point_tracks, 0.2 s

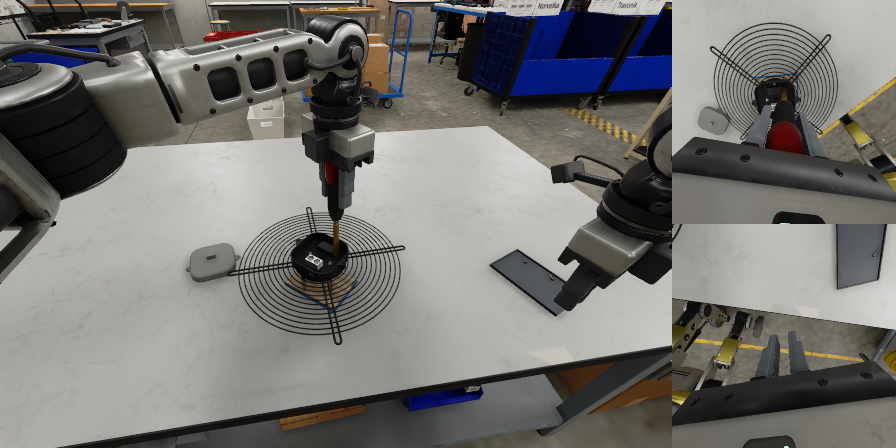R 301 91 371, 1 77 64, 87 -32 38, 14. L 1 -49 479, 1 76 65, 62 50 -60, 35. Base. Head 0 40. Camera 1248, 0 -77 -64
0: (632.3, 221.6, 0.294)
1: (563.9, 299.9, 0.365)
2: (578.7, 288.9, 0.378)
10: (334.9, 121.2, 0.401)
11: (346.1, 201.1, 0.462)
12: (325.3, 186.3, 0.495)
base: (0.000, 0.000, 0.000)
head: (0.000, 0.697)

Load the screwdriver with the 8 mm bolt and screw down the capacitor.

0: (632.0, 221.5, 0.295)
1: (563.8, 299.8, 0.365)
2: (578.5, 288.8, 0.378)
10: (335.0, 124.5, 0.404)
11: (344.0, 202.0, 0.468)
12: (327.1, 189.9, 0.495)
head: (-0.002, 0.697)
